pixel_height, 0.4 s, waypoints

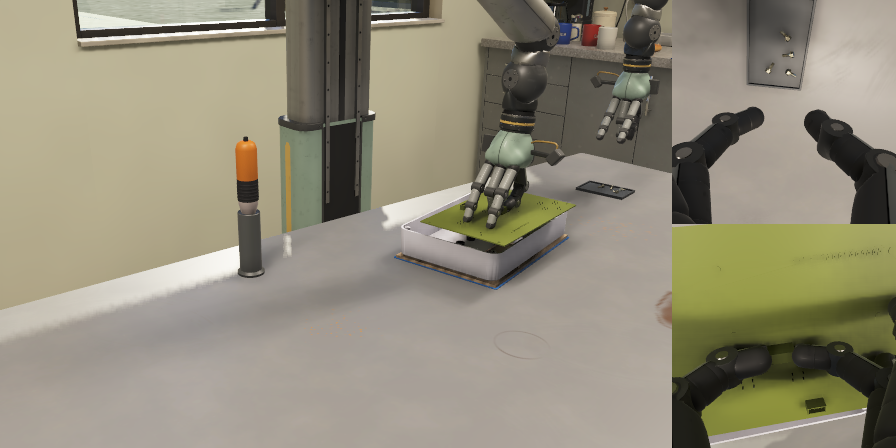R 301 416 1168, -9 99 -9, -67 -13 -73, 13, tips 0 -17 129, 23 78 145, 0 13 130, -23 78 145. L 680 372 1585, 0 100 0, 66 0 75, 29, tips 0 24 145, 23 -103 129, 0 -22 146, -23 -102 129. Base. Camera 514, 0 35 94, 100 -1 0

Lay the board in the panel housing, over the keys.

R490207085500494501487t500506496i500500500m500491496r500500500 L625134142500500500501t500500500i500501500m500500500r500500500 B500500500
